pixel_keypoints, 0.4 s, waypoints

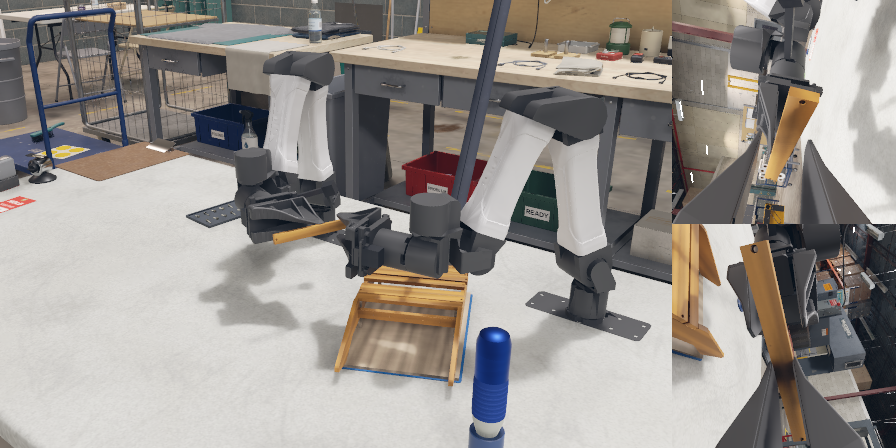R -30 5 1183, 49 32 -81, -1 -93 -38, 15. L 13 4 1180, -86 -19 47, 0 93 37, 36. Camera 618, -2 -92 -38

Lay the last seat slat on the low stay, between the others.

R450470500481512498481492501 L572523500507515496507489504
